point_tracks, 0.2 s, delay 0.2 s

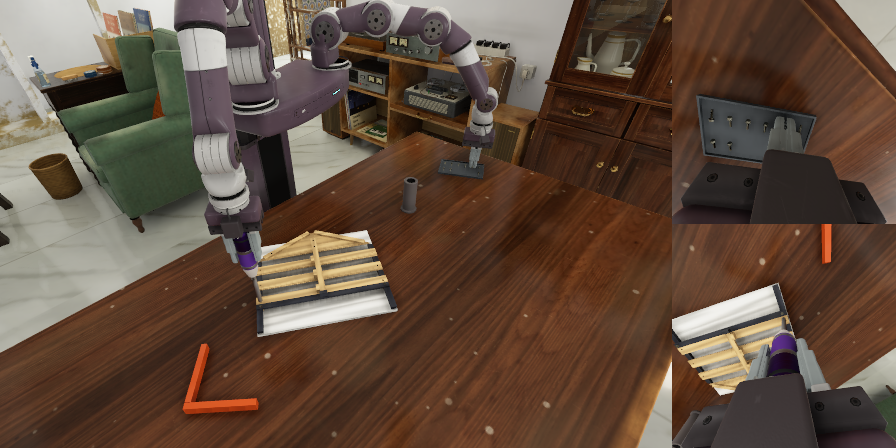R -181 60 722, 6 79 62, -100 9 -1, 35. L 481 -214 1251, 6 76 64, 94 17 -30, 2. Base. Camera 1423, -5 -78 -63
0: (231.4, 204.0, 0.649)
1: (259.0, 251.3, 0.723)
2: (232.1, 253.6, 0.722)
10: (478.8, 130.2, 1.174)
11: (475.4, 162.4, 1.248)
12: (468.8, 161.7, 1.255)
base: (0.000, 0.000, 0.000)

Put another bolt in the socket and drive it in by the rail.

0: (205.7, 207.3, 0.648)
1: (236.8, 252.8, 0.721)
2: (227.5, 254.8, 0.723)
10: (475.4, 118.3, 1.121)
11: (473.8, 154.6, 1.182)
12: (467.4, 154.2, 1.189)
